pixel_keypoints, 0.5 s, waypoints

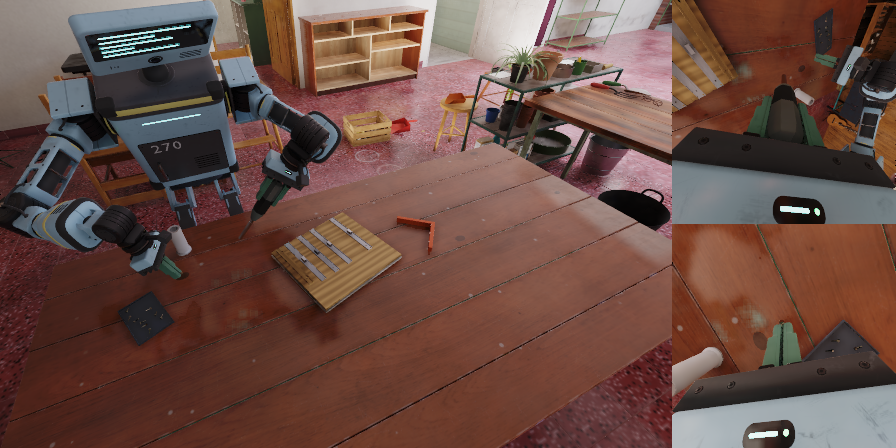R -452 138 900, 37 66 65, 17 64 -75, 2. L -182 -69 848, -58 68 45, -80 -36 -48, 34. Base. Camera 766, -3 -75 -66

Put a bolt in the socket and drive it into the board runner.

R349508558388534537387539545 L454407500428457509434462490 B500500500
